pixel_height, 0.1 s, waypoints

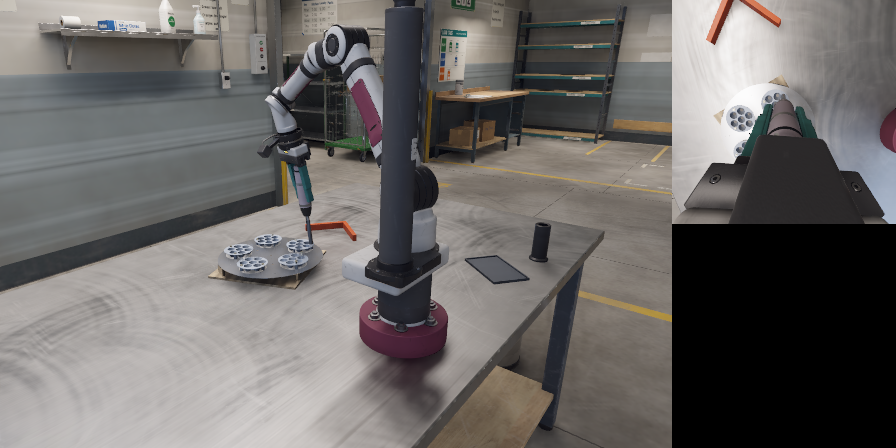R -83 333 1183, 20 97 12, 62 -4 -78, 32. Camera 510, 0 33 94, 100 1 0

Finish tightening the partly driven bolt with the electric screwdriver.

R299197174503500490468
